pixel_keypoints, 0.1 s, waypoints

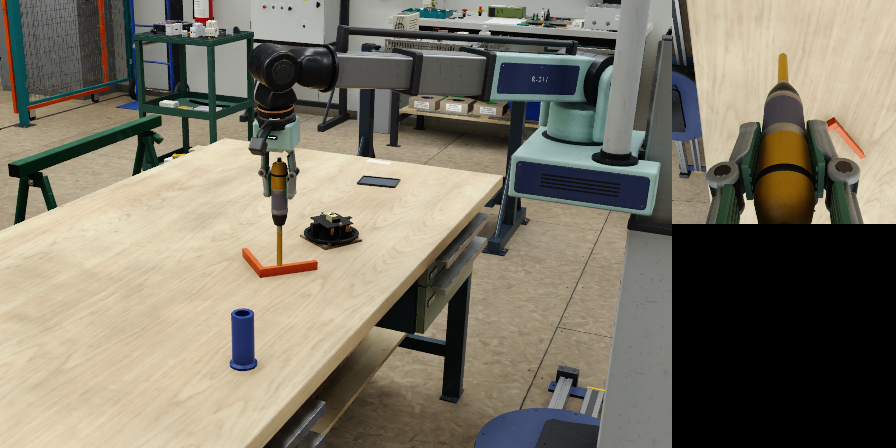R -102 -65 1557, 1 88 47, -97 -10 22, 30. Base. Camera 1488, 2 -94 -34

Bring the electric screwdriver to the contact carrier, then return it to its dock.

R452343537459433538449431533 B500500500
